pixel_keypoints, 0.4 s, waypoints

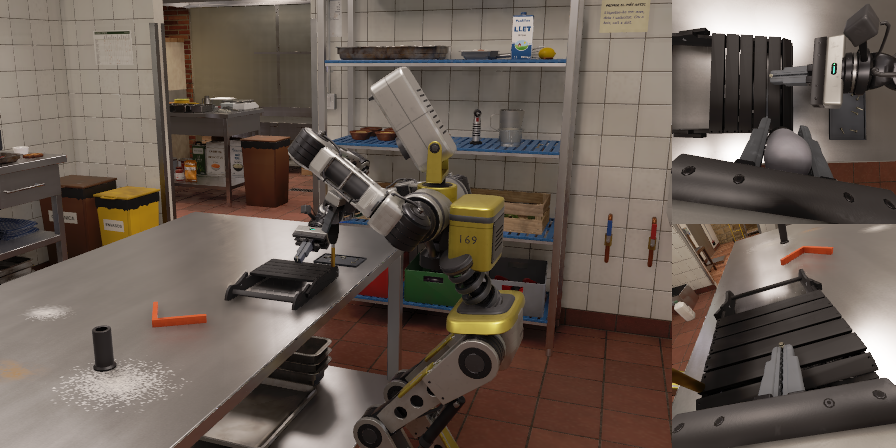R -111 103 2068, -39 64 -66, -90 -10 43, 2. L -17 7 2009, -35 82 45, 55 -20 81, 34. Base. Camera 653, -1 -97 -24

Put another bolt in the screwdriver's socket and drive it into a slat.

R479512500465551501460551500 L505440496494489495486494499 B500500500
